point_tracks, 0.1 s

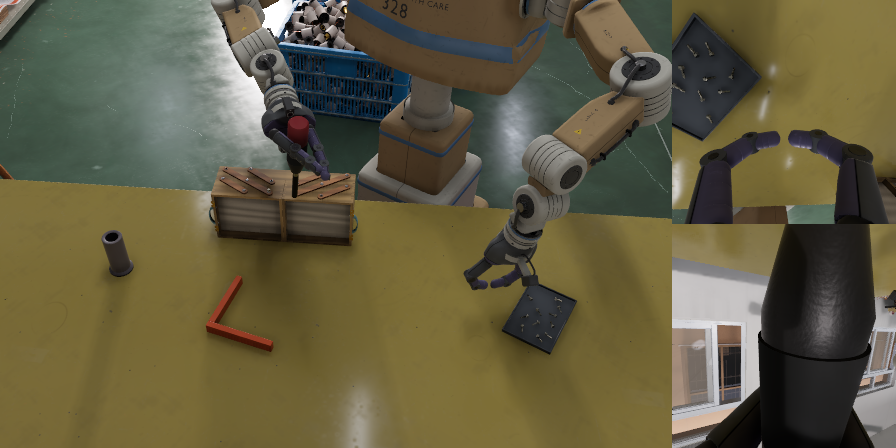R -51 -87 1089, 28 80 -54, 96 -18 23, 0, tips 0 23 143, 0 30 158. L 282 118 1237, -20 65 73, -95 6 -31, 8, tips 0 13 130, 0 -12 130. Base. Camera 1781, 1 -71 -70
0: (286.3, 117.9, 1.154)
1: (298.1, 171.0, 1.087)
2: (309.9, 169.0, 1.091)
3: (0.000, 0.023, 0.143)
4: (0.000, 0.030, 0.158)
10: (511.7, 246.0, 1.149)
11: (479.8, 287.0, 1.233)
12: (492.9, 285.7, 1.242)
13: (0.000, 0.013, 0.130)
14: (0.000, -0.012, 0.130)
base: (0.000, 0.000, 0.000)

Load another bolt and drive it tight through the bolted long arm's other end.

0: (294.5, 117.8, 1.139)
1: (306.3, 165.8, 1.061)
2: (318.4, 163.8, 1.066)
3: (0.002, 0.061, 0.103)
4: (-0.002, -0.031, 0.136)
10: (526.8, 263.9, 1.143)
11: (499.9, 303.4, 1.232)
12: (513.8, 303.1, 1.235)
